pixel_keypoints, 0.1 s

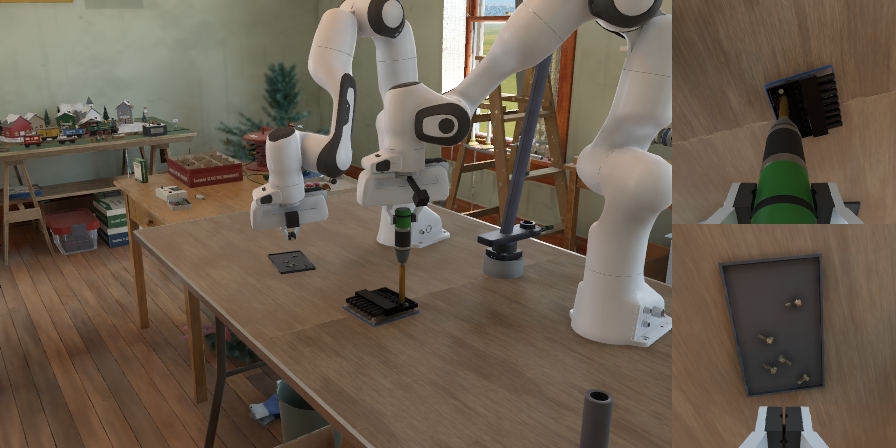R -118 29 1752, 6 90 42, 97 -15 19, 2. L 146 -14 1437, 2 96 29, -96 10 -27, 35. Camera 635, -2 -96 -30

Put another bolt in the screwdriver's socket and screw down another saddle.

R450445480453513470458512470 L566412501562494504570492498
